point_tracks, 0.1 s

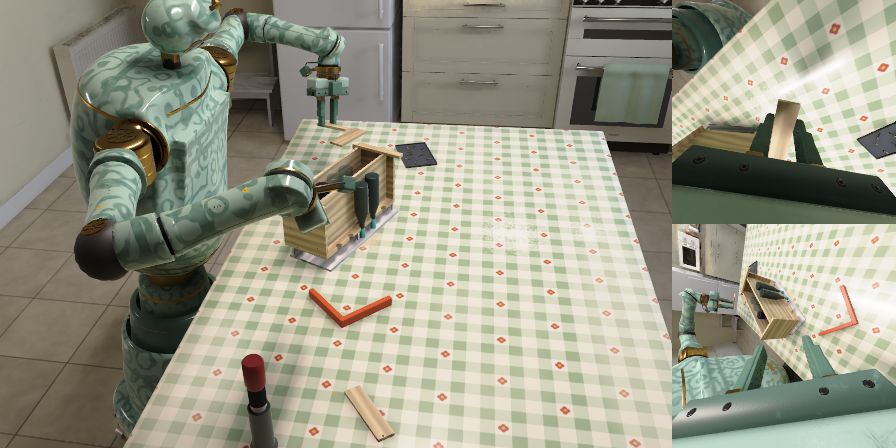R -40 -33 1272, 18 11 98, 40 90 -17, 50. L -24 -284 1920, -2 96 28, 81 -15 57, 28. Base. Camera 1723, -4 -84 -54
0: (298.6, 195.6, 1.154)
1: (306.0, 188.2, 1.278)
2: (321.1, 222.2, 1.266)
10: (327.0, 76.9, 1.886)
11: (333.3, 120.3, 1.934)
12: (319.4, 121.5, 1.907)
base: (0.000, 0.000, 0.000)

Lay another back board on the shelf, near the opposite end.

0: (311.7, 197.3, 1.174)
1: (316.9, 167.7, 1.285)
2: (336.1, 204.8, 1.292)
10: (332.7, 65.8, 1.854)
11: (337.3, 111.4, 1.886)
12: (324.1, 110.6, 1.858)
